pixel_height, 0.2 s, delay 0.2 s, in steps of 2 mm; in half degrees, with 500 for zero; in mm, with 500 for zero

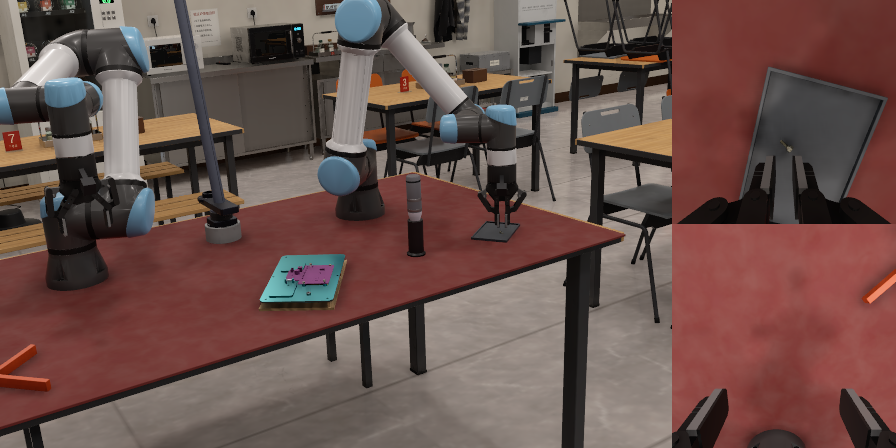R -547 441 1509, -1 100 0, -86 -1 -51, 81. L 405 622 1950, 1 100 -2, -98 1 21, 13. Camera 1427, -2 30 95, 100 6 0

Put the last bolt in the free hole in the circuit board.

R085224493 L499218401499453500500
